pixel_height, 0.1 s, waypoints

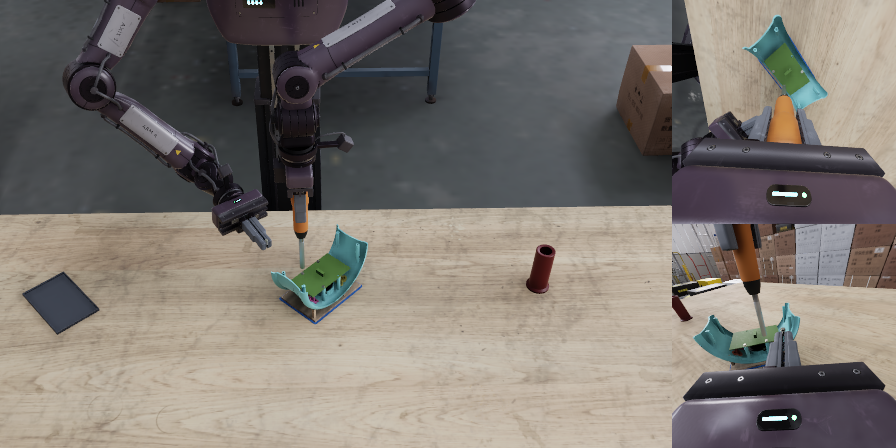R -148 1067 1156, 58 16 -80, -81 0 -58, 2. L -69 950 1121, 0 100 0, 9 0 -100, 35. Base. Camera 1176, 0 66 75, 100 0 0

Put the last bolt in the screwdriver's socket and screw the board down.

R263241109501500500498 L299204237500500500465 B500501500
